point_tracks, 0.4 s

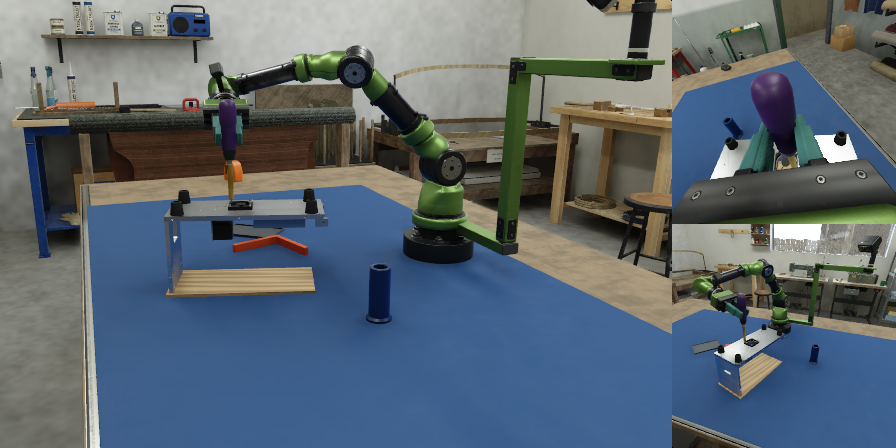R -215 -174 1226, 19 61 -77, -98 5 -20, 29. Camera 473, 1 -96 -27
0: (224.6, 108.3, 1.319)
1: (240.1, 135.7, 1.231)
2: (215.2, 136.3, 1.221)

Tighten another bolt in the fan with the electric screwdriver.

0: (224.6, 110.2, 1.319)
1: (232.8, 138.0, 1.229)
2: (222.7, 138.3, 1.225)
